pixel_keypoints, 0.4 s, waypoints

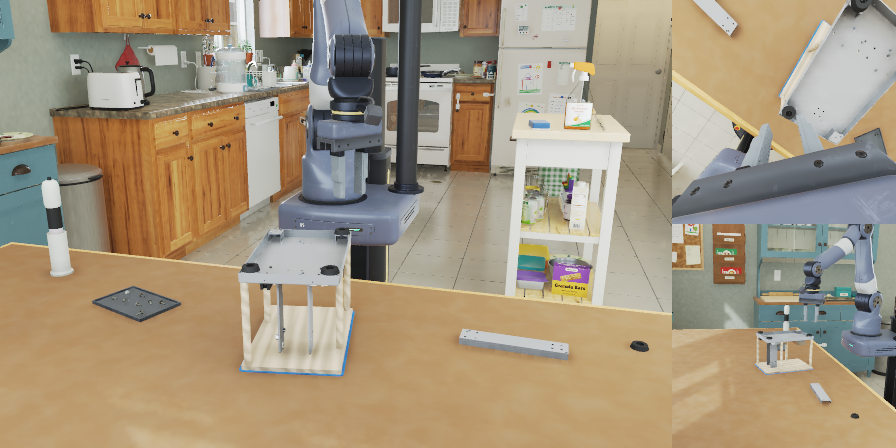R 24 -61 1081, 0 96 28, -75 18 -63, 37. Base. Camera 484, 0 -96 -28

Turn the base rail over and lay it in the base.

R516344499526444499502451499 B500543500
